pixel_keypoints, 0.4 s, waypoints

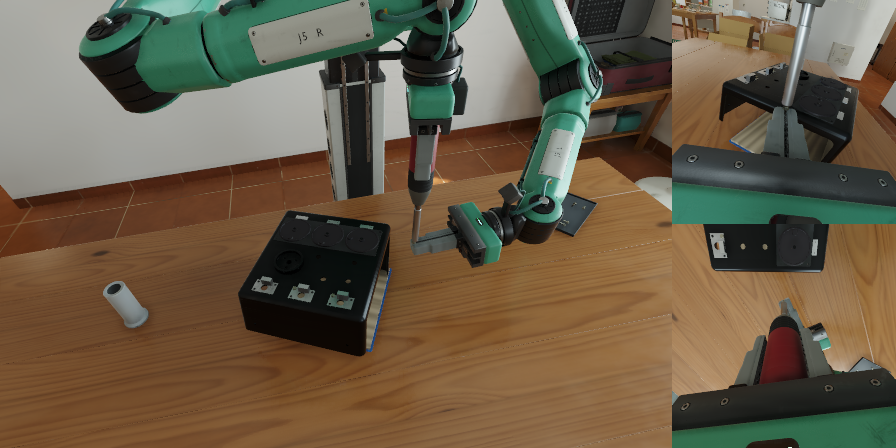R 121 -88 521, 8 73 67, 10 -68 73, 36. L 144 38 638, -97 23 -1, -16 -66 73, 2. Camera 624, -8 -74 -67

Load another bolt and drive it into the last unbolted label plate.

R591288511584417535582406485 L647507500579526497583536503
